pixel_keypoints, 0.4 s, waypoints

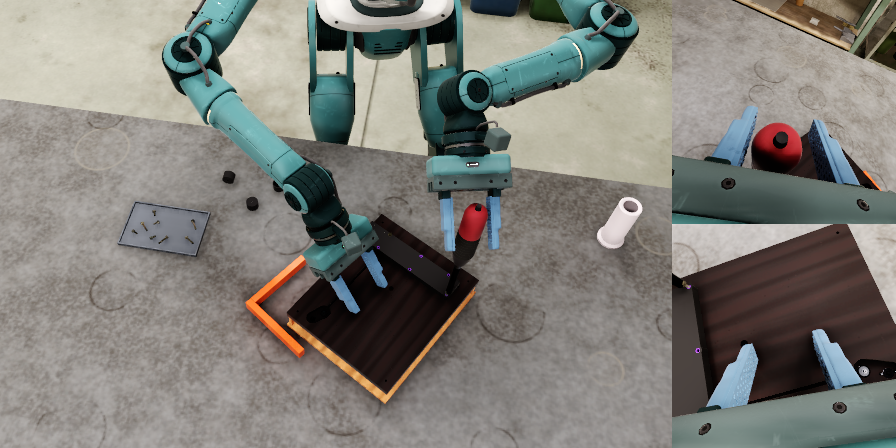R 49 113 1121, 44 80 42, -71 59 -38, 56. L 191 25 963, 4 100 -3, -100 4 -7, 52. Base. Camera 1830, 0 -54 -84

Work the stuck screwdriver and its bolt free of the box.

R497524512544585515510630514 L630402501623529502644527499 B500500500
